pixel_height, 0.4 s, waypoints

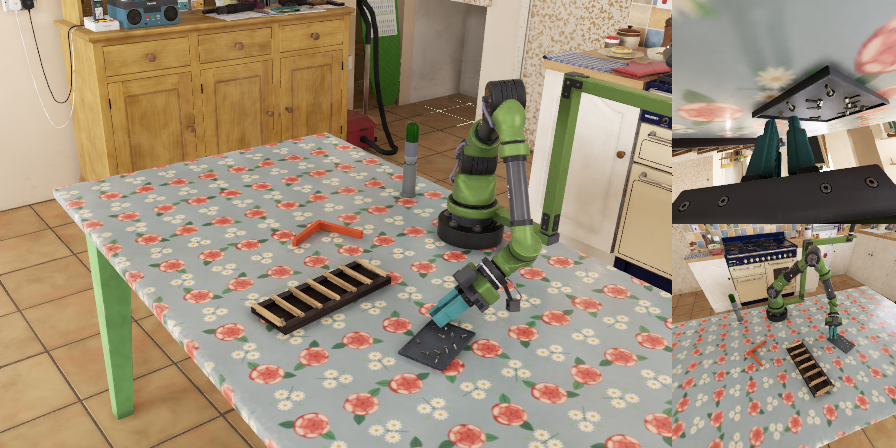R 222 785 1208, -75 63 -18, 23 0 -97, 13. Camera 814, 1 43 90, 100 -2 0

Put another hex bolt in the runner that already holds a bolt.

R438319021
